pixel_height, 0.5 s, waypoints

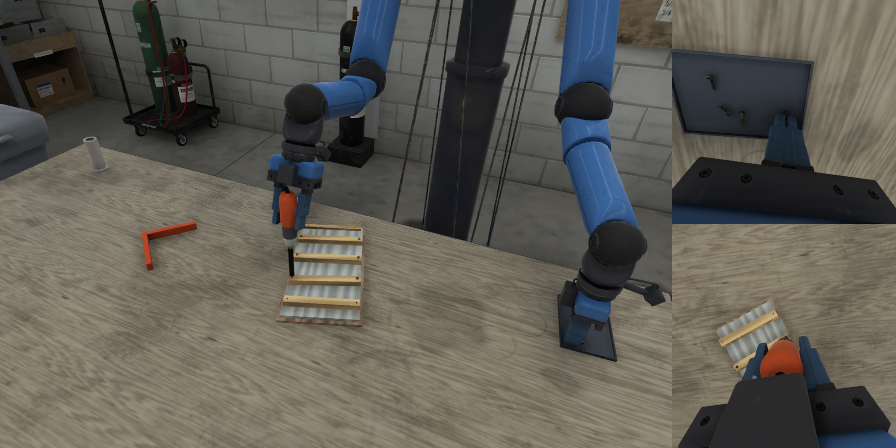R -90 488 701, -17 93 -33, -92 -3 38, 39. L 458 650 551, 1 100 0, -45 0 -89, 2. Base. Camera 665, 0 58 82, 100 -1 0

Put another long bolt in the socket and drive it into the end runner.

R288221172501501500463 L572336014500500500499 B500500500
